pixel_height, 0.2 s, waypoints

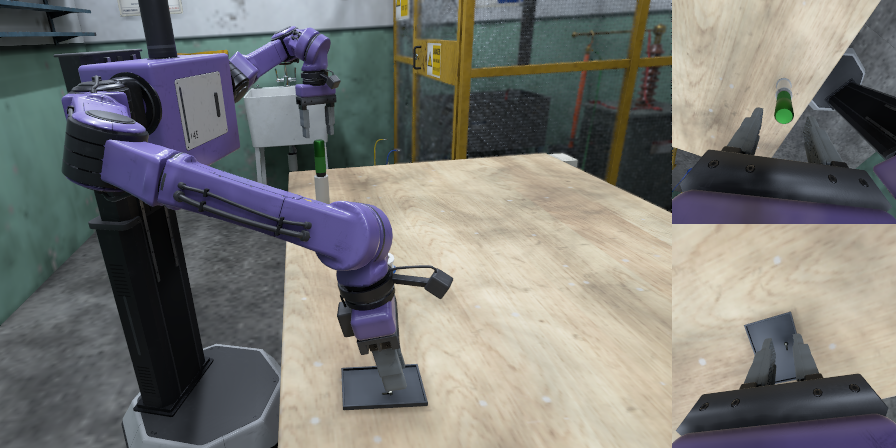R 55 424 497, 23 97 1, -8 3 -100, 27. L -60 242 1230, 0 100 0, -92 0 -39, 58. Camera 469, -2 38 92, 100 5 0

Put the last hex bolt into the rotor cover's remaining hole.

R393375038497500503498 L317130227
